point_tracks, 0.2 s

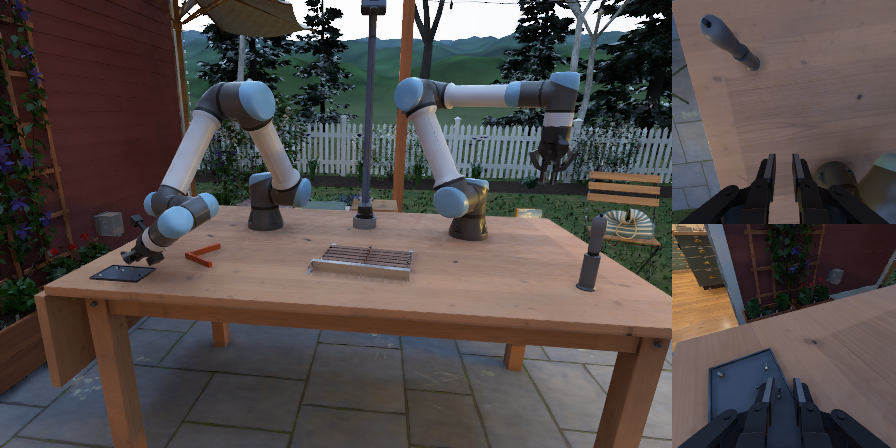R -605 101 1135, -70 39 59, 55 -24 80, 20. L 657 -148 1163, -1 96 29, -97 -8 23, 18. Camera 470, 1 -96 -28
0: (150.8, 242.3, 1.064)
1: (127.8, 258.7, 1.119)
2: (140.7, 254.5, 1.151)
10: (554.3, 135.3, 1.129)
11: (540.8, 174.8, 1.168)
12: (554.3, 175.4, 1.159)

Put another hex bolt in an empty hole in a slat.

0: (149.7, 245.2, 1.066)
1: (126.2, 261.0, 1.120)
2: (139.1, 256.9, 1.152)
10: (554.3, 135.3, 1.128)
11: (540.8, 174.8, 1.168)
12: (554.2, 175.4, 1.159)
